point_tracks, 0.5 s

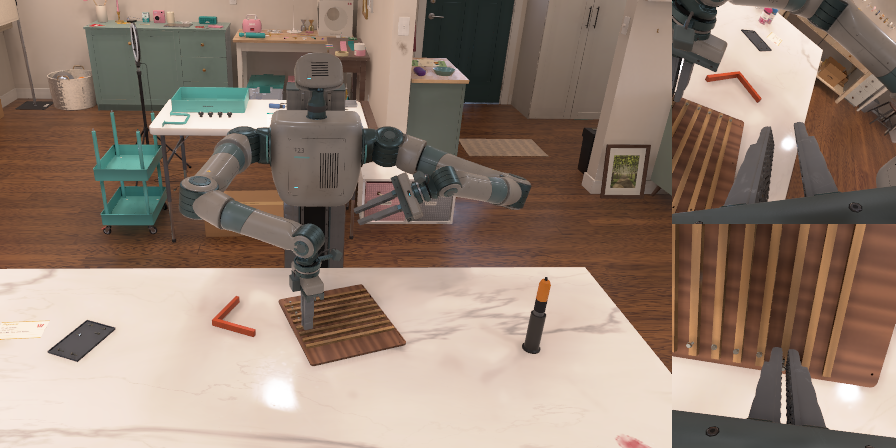R -78 268 1617, -3 87 49, 36 46 -81, 6. L 70 -24 1705, -92 37 15, -31 -90 31, 24. Base. Camera 1775, 3 -89 -45
0: (306.4, 285.6, 1.558)
1: (304.7, 319.1, 1.627)
2: (307.8, 324.9, 1.606)
10: (398.8, 199.0, 1.687)
11: (357.0, 207.7, 1.712)
12: (362.0, 221.6, 1.698)
base: (0.000, 0.000, 0.000)

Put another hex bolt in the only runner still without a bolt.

0: (306.9, 287.6, 1.562)
1: (305.6, 321.6, 1.629)
2: (308.0, 326.1, 1.612)
10: (398.8, 199.0, 1.687)
11: (357.0, 207.7, 1.712)
12: (362.0, 221.7, 1.698)
